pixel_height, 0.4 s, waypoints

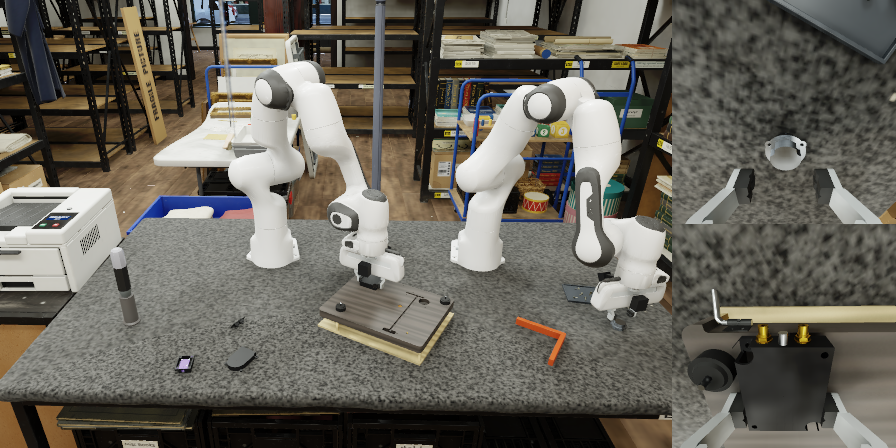R 104 806 1270, 0 100 1, 85 1 -53, 54. L 796 829 1136, 0 100 0, 98 0 22, 48. Camera 879, 0 44 90, 100 0 0

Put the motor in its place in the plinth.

R370280072500500500490 L619319027500500500500
